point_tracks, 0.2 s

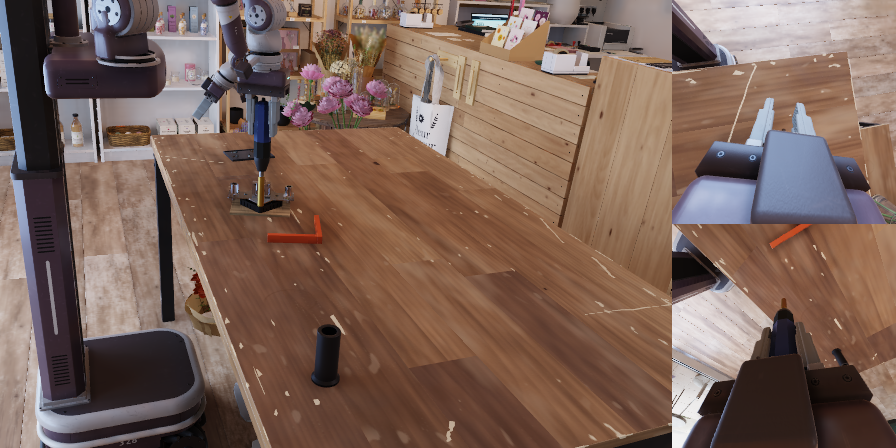R -149 -194 1288, -7 91 40, 98 13 -12, 33. L -450 -363 2070, -64 71 29, -4 -40 91, 29. Base. Camera 1426, 7 -91 -40
0: (263.3, 68.3, 1.239)
1: (249.3, 126.4, 1.291)
2: (274.4, 129.3, 1.285)
10: (219.3, 83.8, 2.036)
11: (198.9, 110.4, 2.093)
12: (196.5, 114.1, 2.048)
base: (0.000, 0.000, 0.000)

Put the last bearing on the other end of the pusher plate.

0: (263.3, 67.9, 1.238)
1: (251.9, 126.4, 1.289)
2: (272.1, 128.6, 1.284)
10: (219.4, 83.8, 2.035)
11: (198.9, 110.4, 2.092)
12: (196.6, 114.1, 2.047)
base: (-0.003, 0.039, -0.002)
